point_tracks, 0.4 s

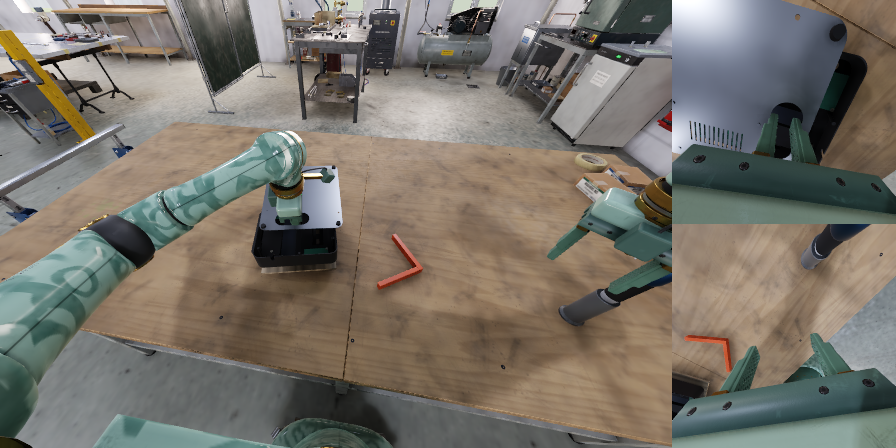R 401 70 359, 0 68 74, 67 55 -50, 72. L -101 -12 570, -2 52 85, 8 85 -52, 18. Base. Head 8 47. Camera 536, 0 -68 -74
0: (667.0, 213.5, 0.271)
1: (552.1, 249.2, 0.382)
2: (622.7, 286.4, 0.336)
10: (287.7, 187.1, 0.467)
11: (295.2, 224.7, 0.560)
12: (295.3, 212.1, 0.580)
base: (0.000, 0.000, 0.000)
head: (0.142, 0.826)

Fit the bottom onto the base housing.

0: (667.7, 213.7, 0.270)
1: (552.3, 249.4, 0.381)
2: (623.1, 286.7, 0.335)
10: (280.0, 210.8, 0.458)
11: (288.5, 246.6, 0.550)
12: (288.8, 225.0, 0.578)
head: (0.144, 0.825)
